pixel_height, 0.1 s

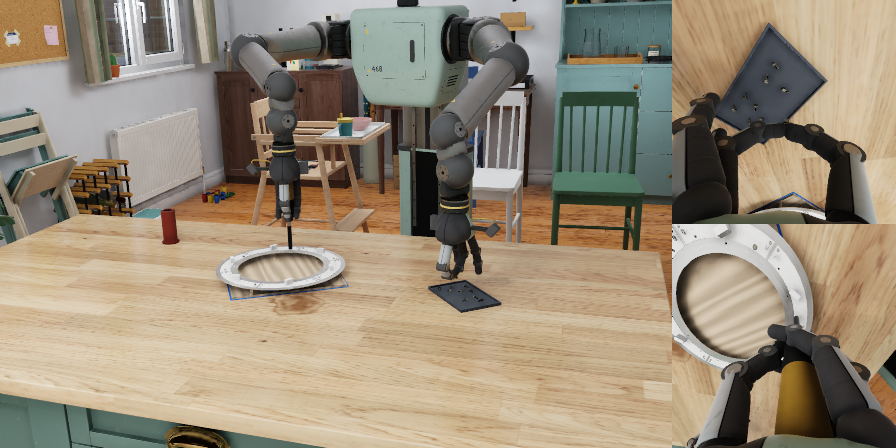R -139 503 1802, 1 100 -6, 8 5 100, 21, tips 0 -4 143, 23 -8 140, 0 35 147, -23 -10 140. L 228 570 1493, -1 100 0, -56 0 -83, 0, tips 0 9 129, 23 -78 145, 0 -5 130, -23 -78 145. Base. Camera 622, -1 28 96, 100 4 0

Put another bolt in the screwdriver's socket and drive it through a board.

R288210127499498499485t500522485i500500500m500475495r500501500 L439270054517454507500t500496498i500500500m500507496r500500500 B500500500
